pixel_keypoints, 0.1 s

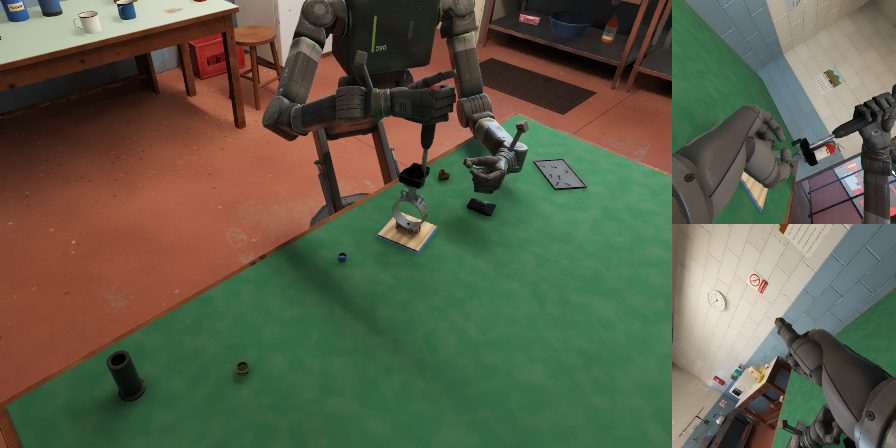R 250 -295 1063, 89 -37 29, 44 48 -76, 0, tips 65 95 80, 22 48 76, 5 45 74, -12 43 73, -29 49 75. L 320 -134 1222, -96 -2 -28, -21 -63 75, 4, tips 18 -33 107, 18 -61 108, 6 -44 74, -10 -40 66, -22 -39 59. Base. Camera 835, 0 -77 -64

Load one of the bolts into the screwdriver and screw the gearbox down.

R568321503611294505619299501t499501500i500500498m500501498r500500497l500500499 L682413507638412514641417519t500500500i500500500m500500500r500500500l500500500 B500500500
